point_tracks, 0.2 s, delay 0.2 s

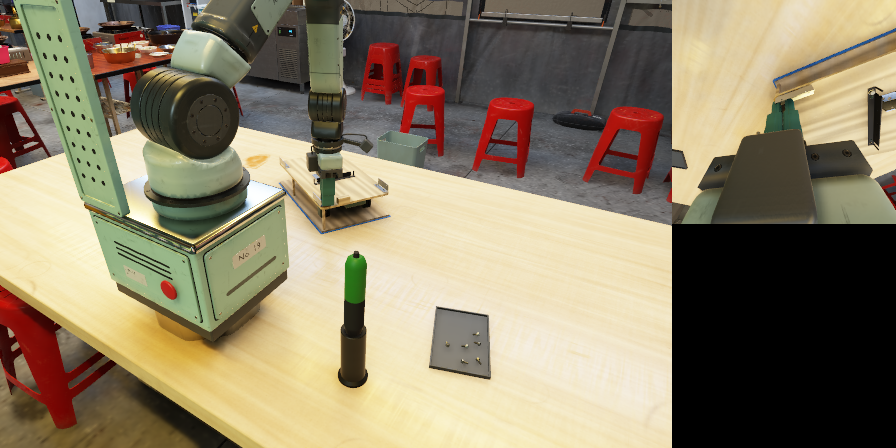R -20 -59 1063, -1 87 49, -23 -48 85, 6. Camera 579, -1 -86 -51
0: (326.5, 149.6, 1.004)
1: (327.5, 200.4, 1.052)
2: (325.2, 195.7, 1.074)

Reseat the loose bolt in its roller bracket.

0: (326.2, 149.5, 1.002)
1: (326.8, 200.0, 1.052)
2: (325.9, 196.2, 1.069)
